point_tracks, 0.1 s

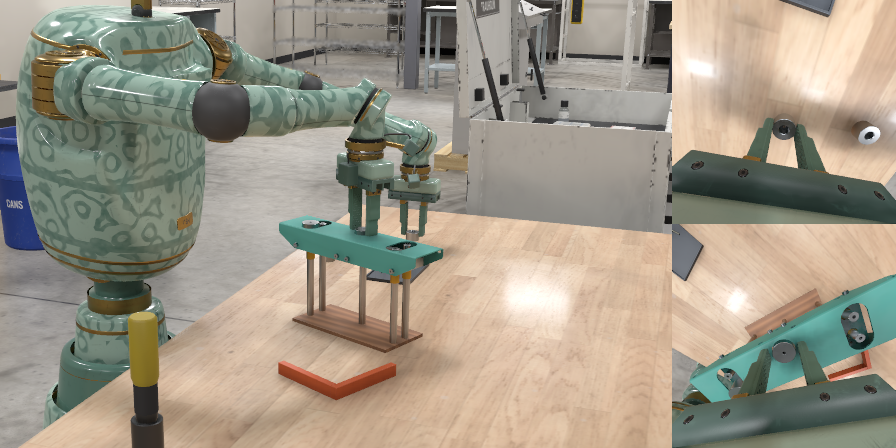R 48 3 1704, -1 96 27, 54 23 -81, 38. L 176 14 2248, -2 97 26, -94 -10 32, 30. Base. Camera 635, 1 -97 -26
0: (364.1, 156.6, 1.673)
1: (353.2, 220.6, 1.728)
2: (372.2, 228.4, 1.681)
10: (413.9, 177.7, 2.218)
11: (401.5, 227.8, 2.256)
12: (422.6, 230.1, 2.240)
base: (0.000, 0.000, 0.000)

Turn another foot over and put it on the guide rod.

0: (363.2, 150.1, 1.666)
1: (352.3, 213.1, 1.728)
2: (373.0, 222.5, 1.675)
10: (413.2, 168.3, 2.200)
11: (406.1, 220.4, 2.227)
12: (414.9, 221.1, 2.222)
